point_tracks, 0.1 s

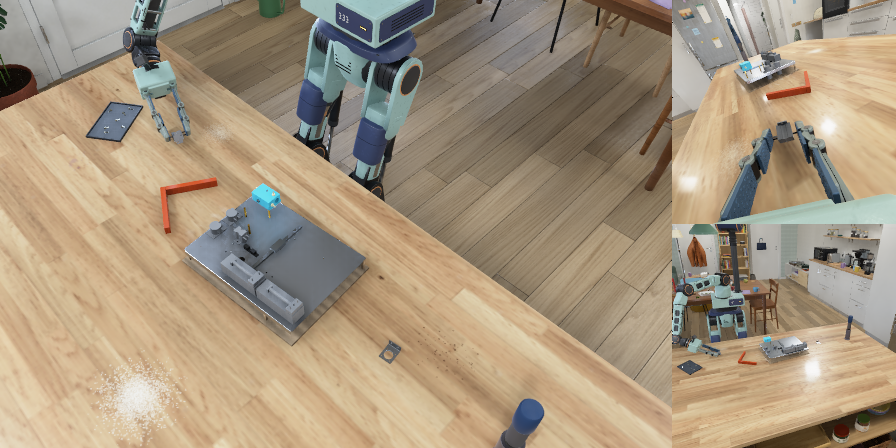R -409 -241 1495, 41 88 -24, -90 34 -28, 41. Base. Camera 1765, 0 -66 -75
0: (158.7, 89.5, 1.524)
1: (186.1, 125.0, 1.503)
2: (162.9, 131.9, 1.486)
base: (0.000, 0.000, 0.000)

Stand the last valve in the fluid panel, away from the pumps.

0: (156.0, 79.7, 1.501)
1: (181.2, 116.3, 1.479)
2: (162.9, 121.7, 1.465)
